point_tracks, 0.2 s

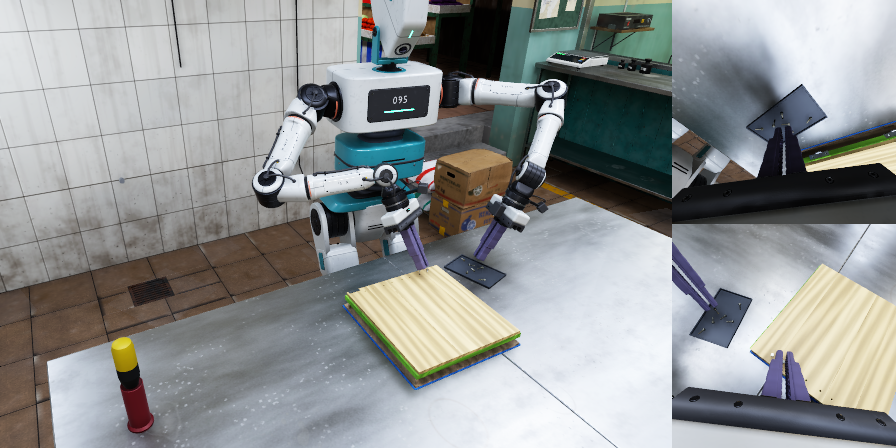R 229 106 1325, 40 90 16, -56 38 -74, 6. L 413 87 1419, -43 84 33, 23 46 -86, 6. Base. Camera 1555, 2 -88 -47
0: (403.9, 222.2, 1.305)
1: (422.8, 260.6, 1.334)
2: (418.5, 264.9, 1.315)
10: (502.0, 218.2, 1.379)
11: (481.6, 255.9, 1.408)
12: (477.3, 251.3, 1.430)
base: (0.000, 0.000, 0.000)

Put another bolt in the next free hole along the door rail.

0: (403.9, 222.8, 1.306)
1: (422.6, 261.3, 1.335)
2: (418.5, 265.5, 1.316)
10: (501.4, 219.7, 1.381)
11: (481.2, 257.5, 1.409)
12: (476.5, 252.5, 1.433)
